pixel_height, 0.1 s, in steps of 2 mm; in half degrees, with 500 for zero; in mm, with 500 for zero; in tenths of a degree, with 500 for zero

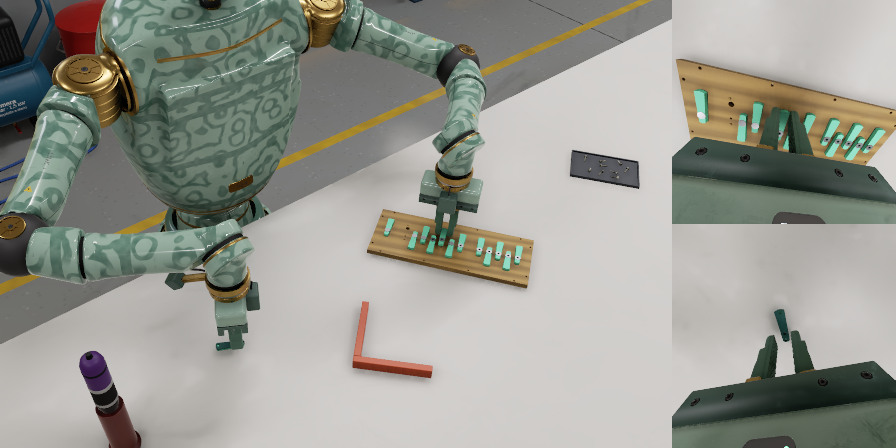R -164 913 702, 0 100 0, -15 0 99, 21. L 221 913 969, 0 100 0, 96 0 -29, 13. Base. Camera 1704, 0 68 73, 100 -1 0

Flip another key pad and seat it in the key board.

R236339390500500500497 L444229393500500500497
